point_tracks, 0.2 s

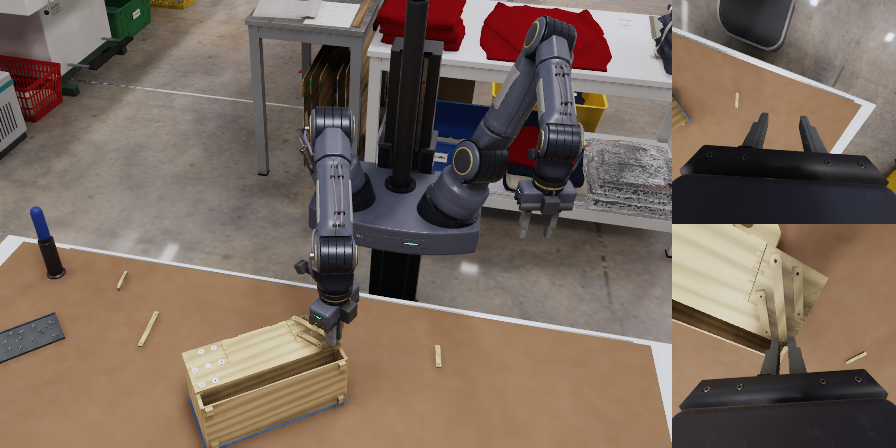R -4 234 1353, -2 78 62, 58 -50 64, 11. L 430 16 1410, -3 78 62, 100 0 5, 44. Base. Camera 1186, 2 -79 -62
0: (333.9, 294.4, 1.278)
1: (328.6, 340.3, 1.343)
2: (337.2, 331.2, 1.363)
10: (546.9, 185.0, 1.335)
11: (548.6, 230.4, 1.411)
12: (519.5, 230.6, 1.408)
base: (0.000, 0.000, 0.000)

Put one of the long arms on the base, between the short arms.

0: (334.2, 296.5, 1.282)
1: (329.9, 340.5, 1.350)
2: (335.5, 334.7, 1.363)
10: (546.9, 185.1, 1.335)
11: (548.7, 230.5, 1.411)
12: (519.5, 230.6, 1.408)
